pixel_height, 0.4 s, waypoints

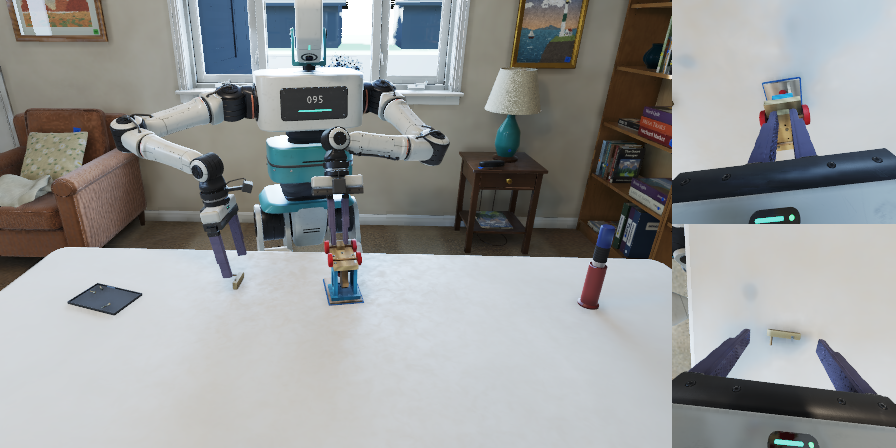R -266 577 1060, 17 98 -2, -12 0 -99, 111. L 10 520 1075, 5 94 -33, 99 0 14, 20. Base. Camera 642, 0 40 91, 100 0 0

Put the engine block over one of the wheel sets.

R233261065 L338239122500500500515 B500500500
